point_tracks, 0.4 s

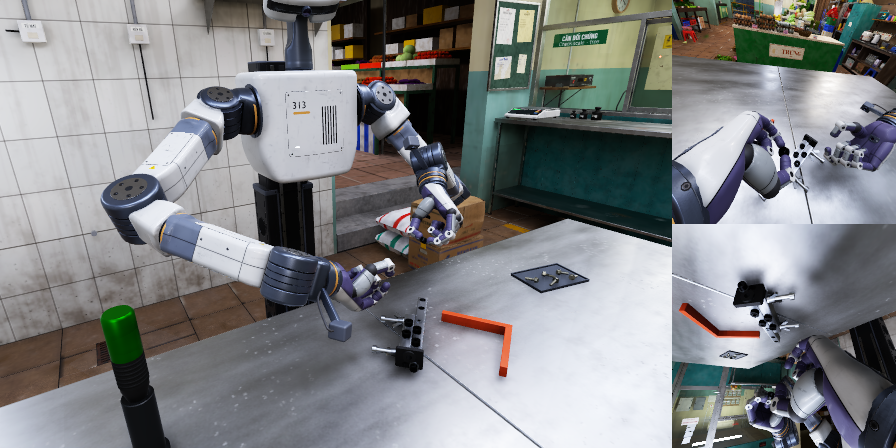R 100 93 712, 86 -32 40, -7 69 72, 14, tips 17 27 106, 17 67 108, 7 43 74, -10 40 66, -21 39 60. L 169 40 780, -52 84 -18, -66 -26 71, 5, tips 17 -33 106, 18 -61 107, 6 -44 66, -10 -42 59, -21 -41 54. Camera 474, -2 -94 -35
0: (333.4, 302.2, 0.664)
1: (392.8, 269.3, 0.700)
2: (389.5, 280.7, 0.725)
3: (0.017, 0.027, 0.106)
4: (0.017, 0.067, 0.108)
5: (0.007, 0.043, 0.074)
6: (-0.010, 0.040, 0.066)
7: (-0.021, 0.039, 0.060)
10: (450.0, 192.8, 0.802)
11: (416.4, 241.5, 0.789)
12: (426.5, 245.2, 0.771)
13: (0.017, -0.033, 0.106)
14: (0.018, -0.061, 0.107)
15: (0.006, -0.044, 0.066)
16: (-0.010, -0.042, 0.059)
17: (-0.021, -0.041, 0.054)

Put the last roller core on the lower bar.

0: (363.4, 316.3, 0.642)
1: (406.0, 264.1, 0.692)
2: (407.2, 277.5, 0.713)
10: (451.8, 219.6, 0.776)
11: (416.9, 260.0, 0.722)
12: (427.3, 263.3, 0.710)
13: (0.018, -0.036, 0.105)
14: (0.018, -0.058, 0.106)
17: (-0.021, -0.040, 0.055)
